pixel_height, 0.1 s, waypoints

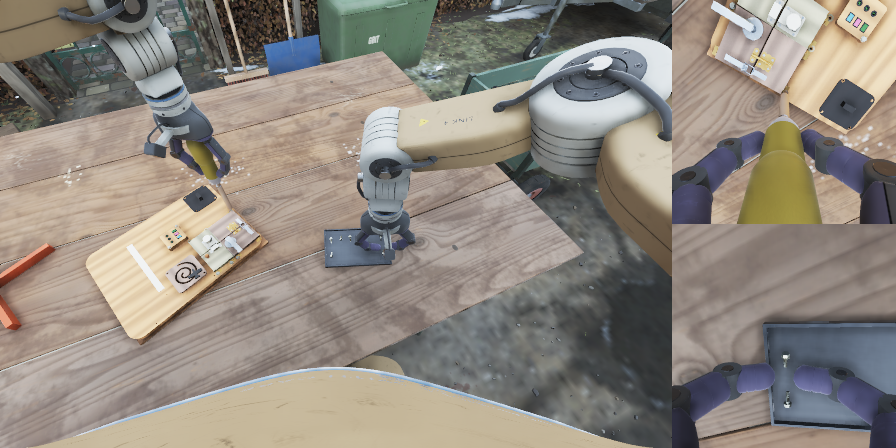R 107 562 295, 12 99 0, -99 12 3, 12, tips 0 -14 130, 0 14 130. L -253 419 397, 1 100 2, -98 1 18, 22, tips 0 19 145, 0 -20 146. Base. Head 0 57. Camera 579, 0 84 54, 100 0 0

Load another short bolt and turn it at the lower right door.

R383248018500501500499i500500500 L208170161499499500485t500471485i500543473 B500500500 E497500
